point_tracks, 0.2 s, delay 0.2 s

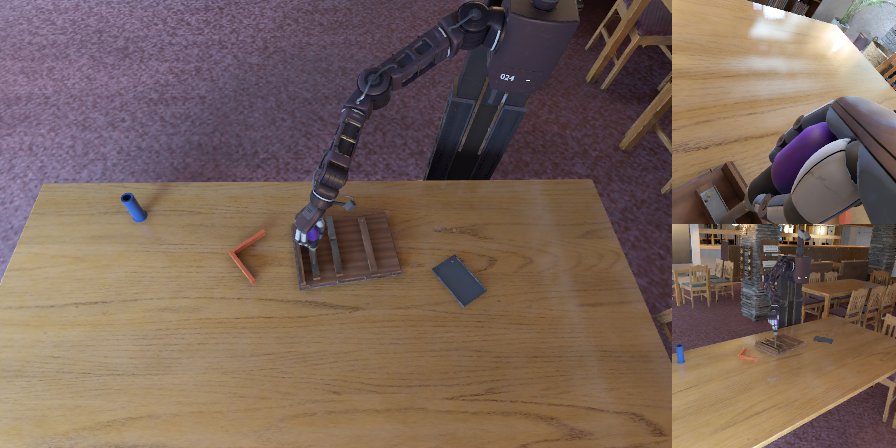R -64 43 1152, 7 64 77, -80 50 -34, 26, tips 13 18 105, 19 55 104, 5 59 105, -8 36 47, -18 35 43. Base. Camera 1180, 2 -52 -85
0: (306.6, 209.9, 1.060)
1: (318.7, 234.4, 1.160)
2: (305.0, 243.0, 1.144)
3: (0.013, 0.018, 0.105)
4: (0.019, 0.055, 0.104)
5: (0.005, 0.059, 0.105)
6: (-0.008, 0.036, 0.047)
7: (-0.018, 0.035, 0.043)
base: (0.000, 0.000, 0.000)

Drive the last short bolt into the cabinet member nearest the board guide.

0: (306.7, 210.3, 1.062)
1: (319.6, 234.4, 1.162)
2: (304.3, 243.9, 1.145)
3: (0.013, 0.016, 0.104)
4: (0.019, 0.057, 0.104)
5: (0.005, 0.062, 0.105)
6: (-0.008, 0.035, 0.047)
7: (-0.018, 0.036, 0.043)
